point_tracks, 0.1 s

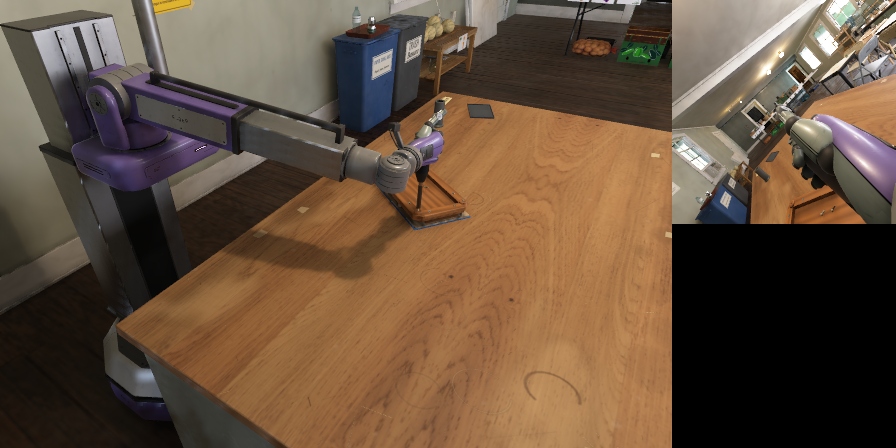R 211 -237 1111, -10 -52 85, 99 -13 4, 0, tips 66 95 79, 22 32 67, 5 32 72, -11 31 72, -28 43 76. Base. Camera 698, -2 -82 -58
0: (432.5, 146.4, 1.009)
1: (414.9, 128.9, 1.110)
2: (422.7, 128.0, 1.111)
3: (0.066, 0.095, 0.079)
4: (0.022, 0.032, 0.067)
5: (0.005, 0.032, 0.072)
6: (-0.011, 0.031, 0.072)
7: (-0.028, 0.043, 0.076)
base: (0.000, 0.000, 0.000)

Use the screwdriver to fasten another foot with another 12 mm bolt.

0: (432.4, 146.6, 1.008)
1: (414.7, 129.4, 1.109)
2: (422.6, 128.4, 1.110)
3: (0.065, 0.095, 0.079)
4: (0.022, 0.033, 0.063)
5: (0.005, 0.033, 0.066)
6: (-0.011, 0.031, 0.068)
7: (-0.028, 0.042, 0.074)
